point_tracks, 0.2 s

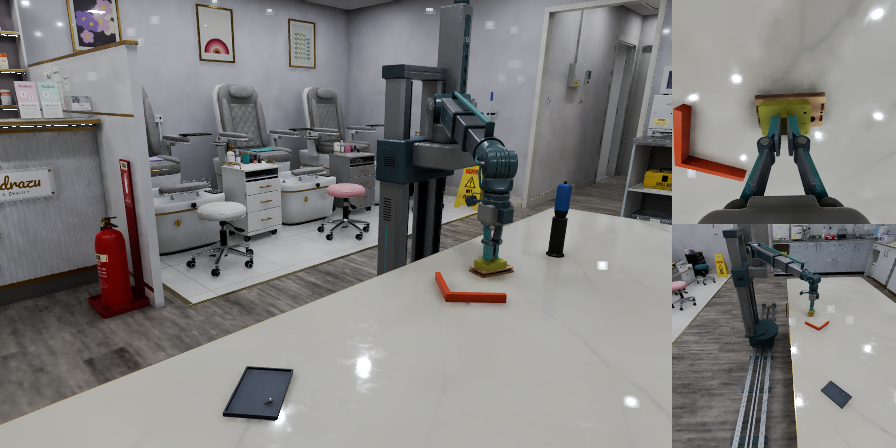R 396 76 1137, 0 97 26, 91 -11 39, 7. Base. Camera 425, 0 -96 -27
0: (494.1, 207.0, 1.106)
1: (485.6, 253.4, 1.132)
2: (493.8, 252.0, 1.142)
base: (0.000, 0.000, 0.000)

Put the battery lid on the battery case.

0: (494.1, 207.0, 1.106)
1: (483.6, 253.7, 1.129)
2: (495.7, 251.7, 1.145)
